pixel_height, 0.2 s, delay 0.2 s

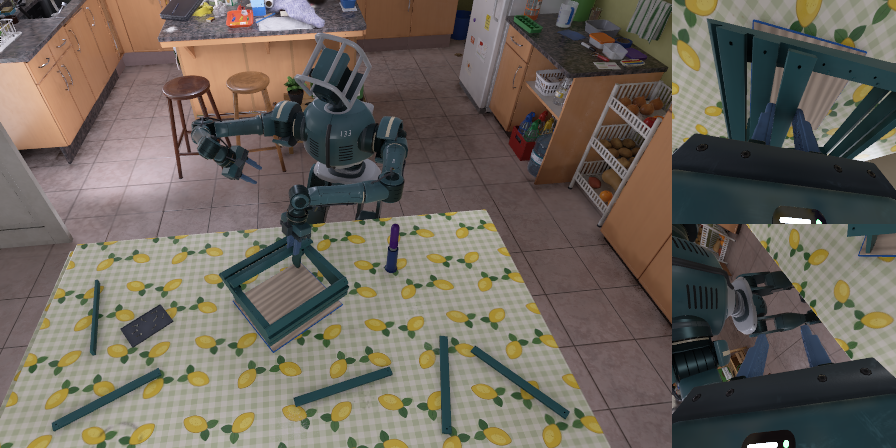R -308 966 1262, 58 76 30, -30 54 -79, 46. L -163 1085 1005, -16 98 -14, 63 0 -78, 25. Base. Camera 1283, -1 70 72, 100 2 0

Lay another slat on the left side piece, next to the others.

R255173317 L292248195500500500475
